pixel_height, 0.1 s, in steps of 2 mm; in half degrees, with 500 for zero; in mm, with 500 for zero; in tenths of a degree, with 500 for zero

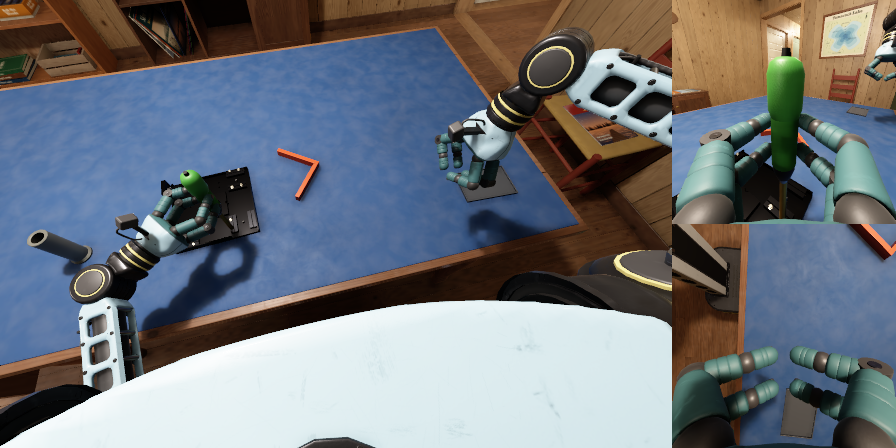R 224 418 312, -25 97 -8, -33 0 95, 9, tips 19 -13 109, 19 13 109, -19 13 109, -19 -13 109. L -266 448 277, 61 -2 79, 79 0 -61, 22, tips 19 20 130, 19 -18 130, -19 -19 130, -19 19 131. Base. Camera 1369, 0 90 44, 100 0 0

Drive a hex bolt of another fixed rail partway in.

R448175476500500500499t500500500i500499500m500500500r500500500 L201195465499500500485t499473487i499538476m500541474r500459474 B500500500
